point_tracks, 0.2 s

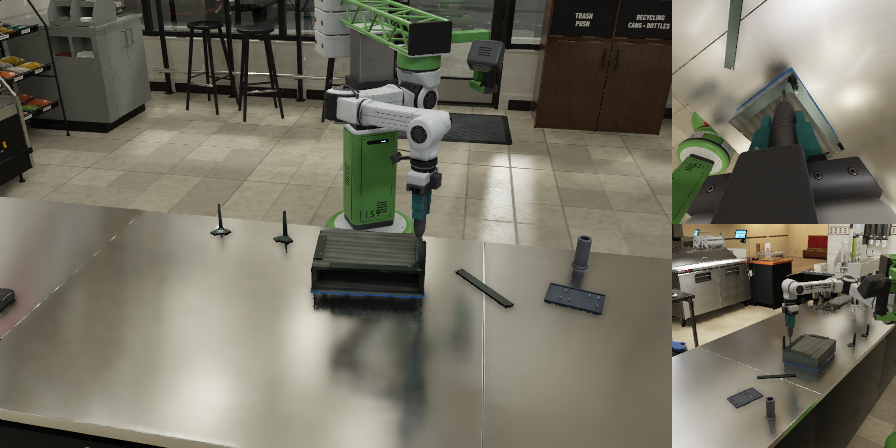R 225 -32 1661, 1 89 45, -52 39 -76, 32. Base. Camera 965, -1 -89 -45
0: (422.3, 168.5, 1.607)
1: (424.1, 207.2, 1.681)
2: (415.9, 214.6, 1.641)
base: (0.000, 0.000, 0.000)

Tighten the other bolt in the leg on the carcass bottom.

0: (422.1, 169.6, 1.609)
1: (421.4, 210.4, 1.671)
2: (418.2, 213.3, 1.656)
